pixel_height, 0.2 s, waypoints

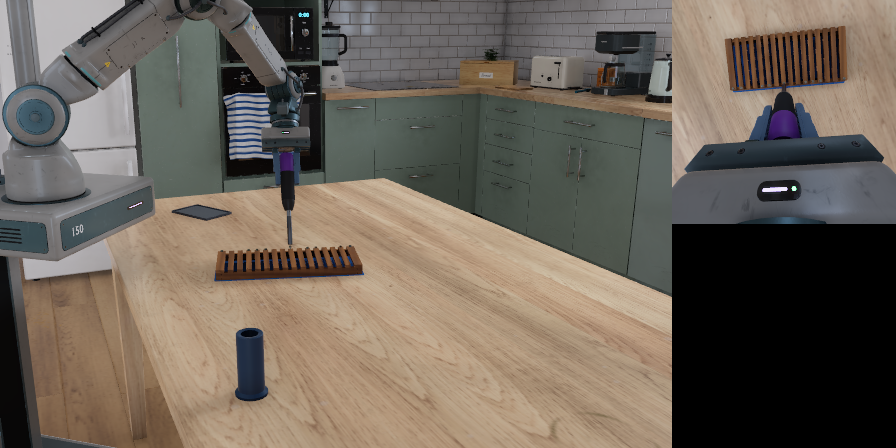R -113 342 1622, 5 91 -42, -99 0 -12, 32. Base. Camera 513, 0 27 96, 100 0 0

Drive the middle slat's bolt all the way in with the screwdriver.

R286179170500500500490
